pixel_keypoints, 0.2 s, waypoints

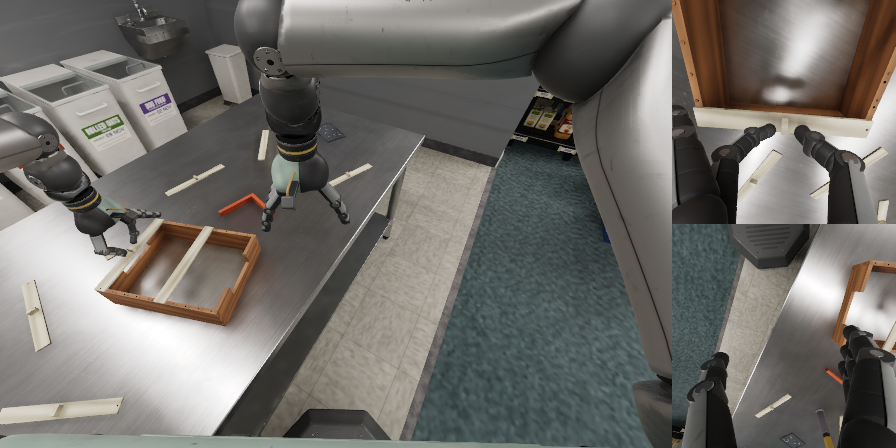R -58 -14 510, 0 66 75, -100 -2 1, 126, tips 0 -75 145, 23 74 147, 0 74 147, -23 74 147. L -537 53 677, 0 66 75, -18 74 -65, 21, tips 0 21 145, 23 -102 130, 0 -17 146, -23 -102 129. Base. Camera 648, 0 -66 -75

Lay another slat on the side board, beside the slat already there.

R463411500i500500500m500500500r500500500 L254471474281531477293513478t500499500i500499500m500499500r500499500 B500500500
